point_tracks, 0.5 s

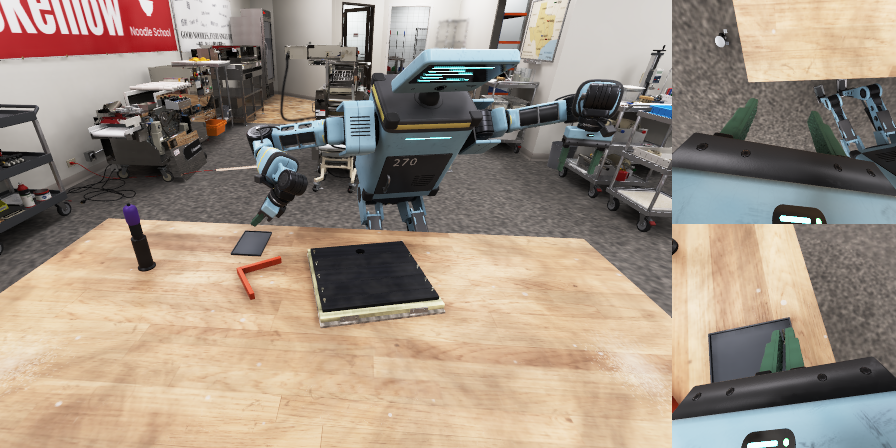R -271 -9 1159, -66 57 49, 11 -57 81, 6. L 739 -172 1056, -1 88 47, -94 -16 29, 71. Base. Camera 594, 1 -88 -47
0: (275.1, 198.9, 1.100)
1: (253.5, 222.5, 1.148)
2: (255.8, 218.1, 1.169)
10: (588.6, 127.8, 1.000)
11: (558.0, 165.6, 1.069)
12: (591.9, 169.0, 1.043)
base: (0.000, 0.000, 0.000)

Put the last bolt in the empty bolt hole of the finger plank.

0: (294.9, 186.5, 1.053)
1: (281.0, 216.5, 1.112)
2: (282.0, 212.8, 1.128)
10: (588.7, 127.8, 1.000)
11: (558.1, 165.6, 1.069)
12: (591.9, 169.0, 1.043)
